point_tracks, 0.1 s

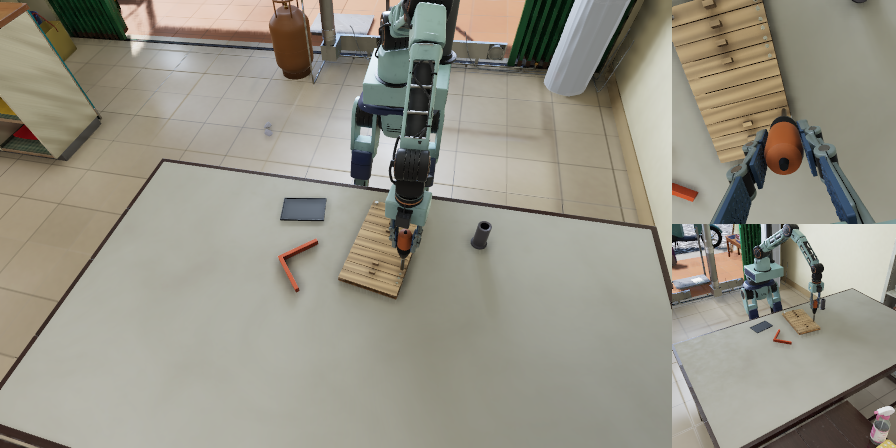R 180 48 1028, 8 60 79, 93 24 -28, 37. Base. Camera 1025, -8 -60 -80
0: (406.4, 212.7, 0.933)
1: (393.1, 238.4, 1.037)
2: (414.3, 244.0, 1.020)
base: (0.000, 0.000, 0.000)

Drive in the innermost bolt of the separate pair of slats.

0: (406.0, 213.8, 0.937)
1: (394.8, 239.9, 1.039)
2: (412.3, 244.5, 1.026)
